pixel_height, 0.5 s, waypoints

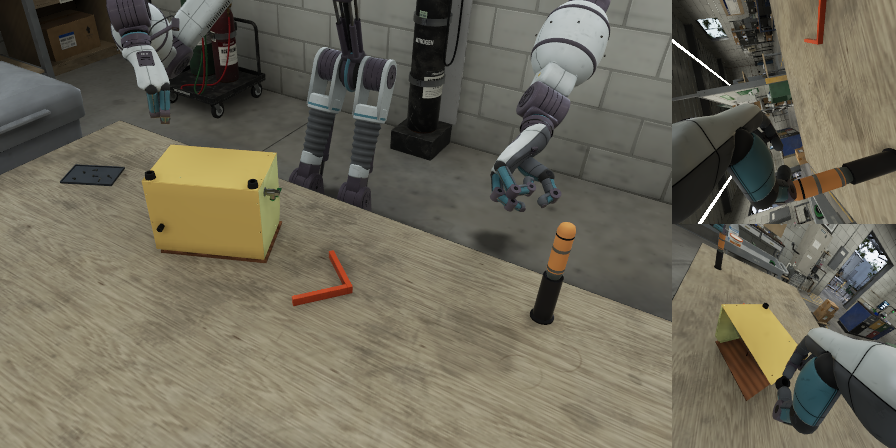R -407 604 1255, 0 100 -1, 37 -1 -93, 7, tips 24 37 133, 27 73 135, 9 56 79. L 380 621 917, 26 42 -87, 95 4 30, 16, tips 24 -33 133, 25 -84 135, 8 -54 93. Base. Camera 856, 0 58 81, 100 0 0

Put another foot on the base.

R170131239502494500493t500505498i501495498m500500500 L537211223498501495501t500500500i500500499m500500499 B500500500
